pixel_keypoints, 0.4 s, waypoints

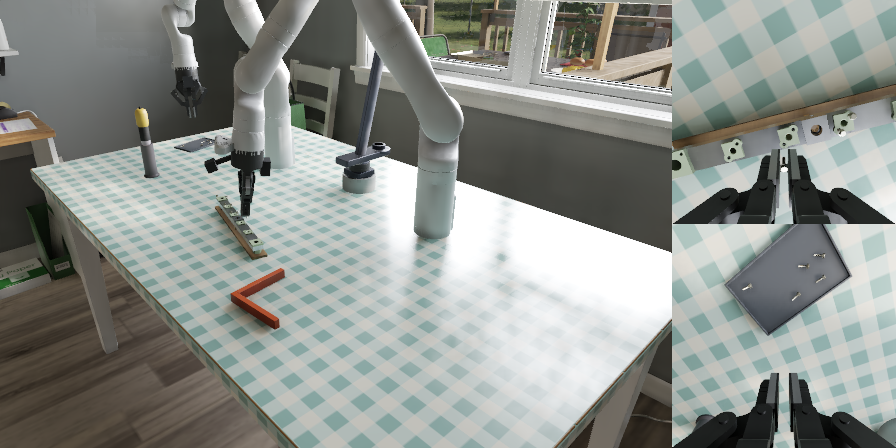R -509 -402 1791, 5 93 36, 95 -15 27, 8. L -219 -45 1224, -11 90 42, -22 -44 87, 6. Camera 1339, -1 -90 -44

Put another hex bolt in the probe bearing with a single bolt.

R354292523354343529364343522 L411400500409469497409473503
